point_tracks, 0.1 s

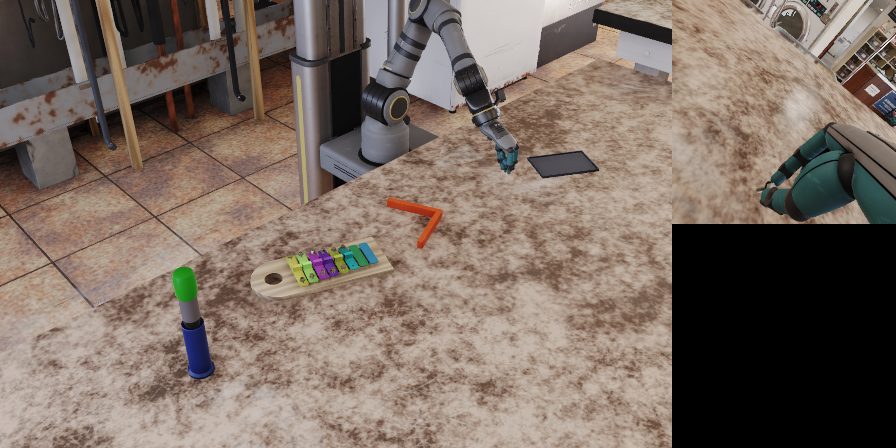R 393 -130 1706, 15 78 60, 47 48 -74, 0, tips 13 29 105, 13 48 105, 6 36 60. Base. Camera 967, -3 -82 -58
0: (504.8, 121.7, 1.634)
1: (502.4, 164.8, 1.714)
2: (508.2, 168.6, 1.699)
3: (0.013, 0.029, 0.105)
4: (0.013, 0.048, 0.105)
5: (0.006, 0.036, 0.060)
base: (0.000, 0.000, 0.000)

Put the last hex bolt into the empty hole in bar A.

0: (489.8, 127.9, 1.612)
1: (489.0, 171.7, 1.691)
2: (493.6, 175.7, 1.676)
3: (0.014, 0.031, 0.104)
4: (0.014, 0.046, 0.105)
